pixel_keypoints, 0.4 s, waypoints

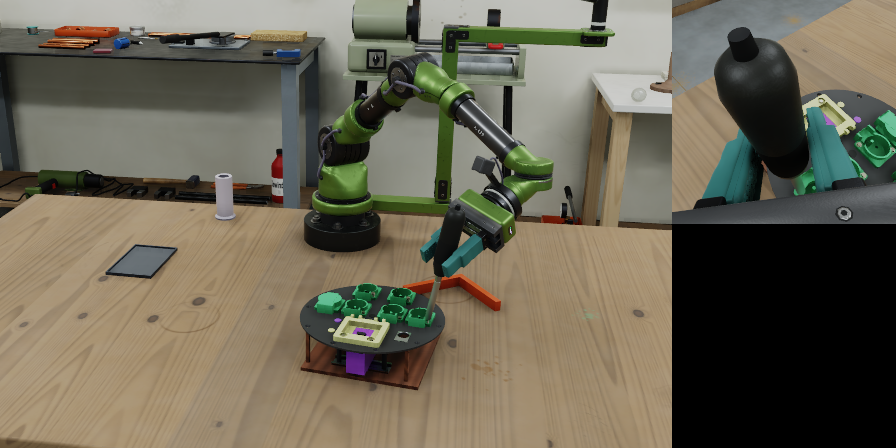R 158 54 1294, -73 62 -30, -64 -47 61, 36. Camera 1466, 1 -93 -36

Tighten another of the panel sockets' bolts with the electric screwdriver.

R645472505601550512592543496
